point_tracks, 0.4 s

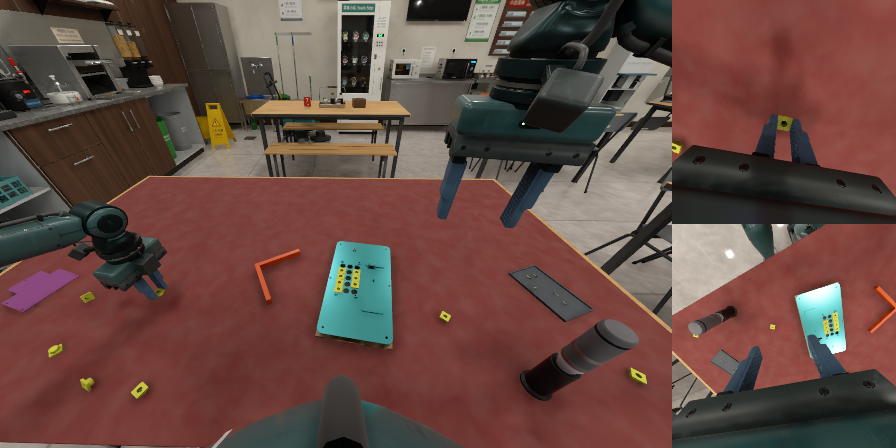R 172 -16 274, 0 79 62, -97 -14 19, 64. L -429 157 535, 1 79 61, 17 -60 78, 19. Base. Camera 496, 0 -79 -61
0: (527.4, 99.9, 0.200)
1: (514.2, 215.1, 0.266)
2: (439.1, 205.8, 0.282)
10: (126.1, 253.0, 0.461)
11: (161.3, 282.1, 0.550)
12: (148.4, 295.6, 0.520)
base: (0.000, 0.000, 0.000)

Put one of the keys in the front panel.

0: (563.5, 141.0, 0.241)
1: (536.2, 235.1, 0.302)
2: (485.8, 220.1, 0.328)
10: (149.3, 237.8, 0.446)
11: (179.4, 271.3, 0.532)
12: (169.3, 282.1, 0.507)
